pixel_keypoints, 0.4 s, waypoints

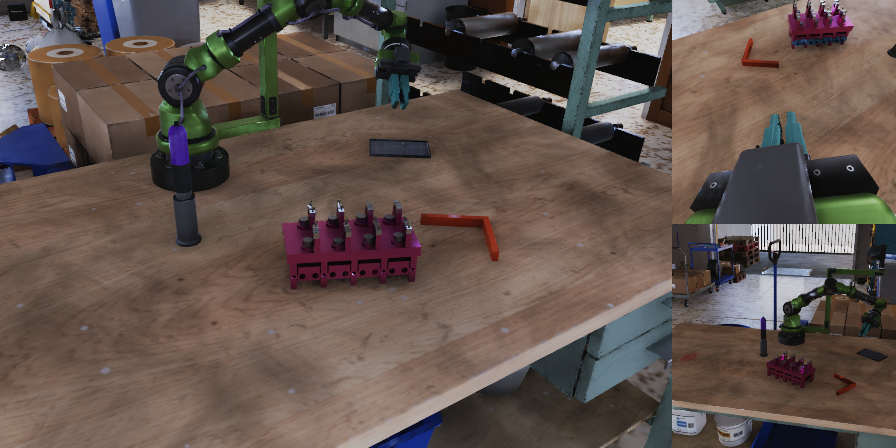R 142 -272 1448, 2 91 -41, -98 -7 -21, 10. Camera 631, 2 -87 -49

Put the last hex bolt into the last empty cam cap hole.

R558282576572349594560352598
